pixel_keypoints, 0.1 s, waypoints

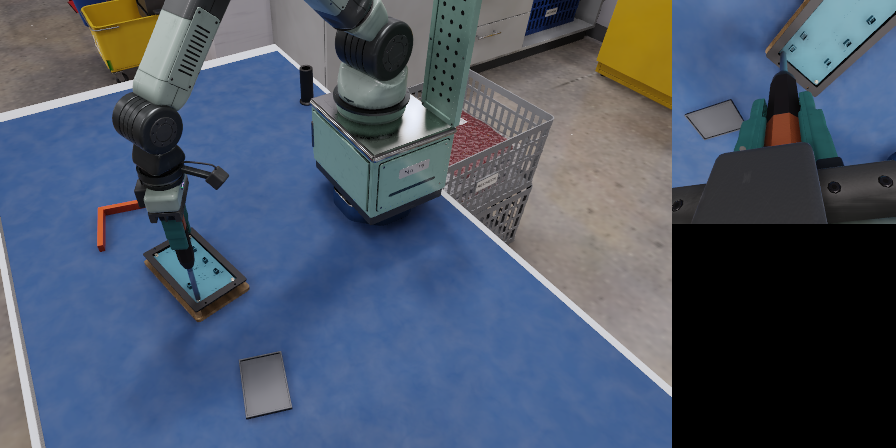R -266 19 904, 0 73 69, -9 -69 72, 27. Camera 1602, 0 -72 -69

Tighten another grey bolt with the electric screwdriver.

R329435502344522513345511491
